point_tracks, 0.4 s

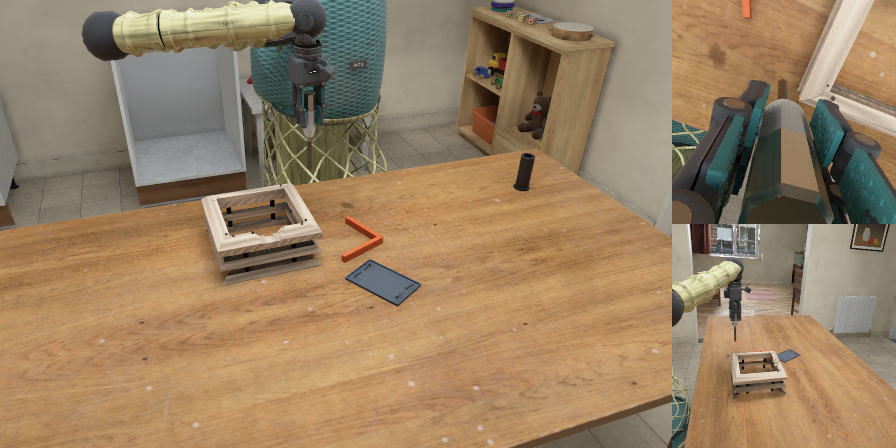R -66 -261 1376, -1 85 53, -91 22 -36, 31. Base. Camera 816, 1 -84 -54
0: (307.1, 66.5, 1.313)
1: (317.7, 114.0, 1.385)
2: (298.3, 117.2, 1.367)
base: (0.000, 0.000, 0.000)

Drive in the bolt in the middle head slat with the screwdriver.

0: (279.0, 69.3, 1.297)
1: (289.3, 118.0, 1.365)
2: (272.3, 119.5, 1.355)
